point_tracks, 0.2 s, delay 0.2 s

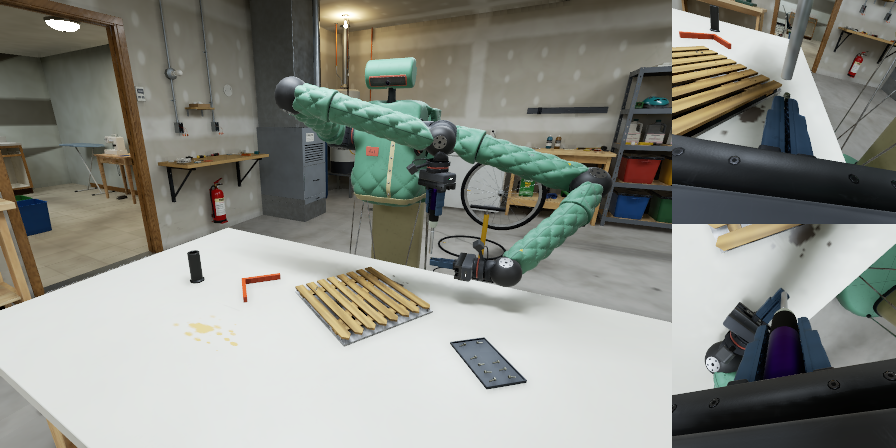R 304 -43 1013, 1 95 31, -45 -27 85, 30. L 321 123 1065, -87 -9 48, 49 -27 83, 2. Base. Camera 539, 0 -95 -31
0: (436.3, 170.6, 0.975)
1: (438.6, 211.1, 0.991)
2: (427.3, 207.3, 1.034)
10: (472.4, 266.4, 1.007)
11: (433.8, 259.4, 1.075)
12: (432.2, 261.9, 1.056)
base: (0.000, 0.000, 0.000)

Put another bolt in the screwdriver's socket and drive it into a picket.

0: (437.7, 173.9, 0.980)
1: (438.7, 213.8, 1.001)
2: (429.7, 210.7, 1.034)
10: (472.5, 266.4, 1.007)
11: (433.9, 259.3, 1.075)
12: (432.2, 262.0, 1.055)
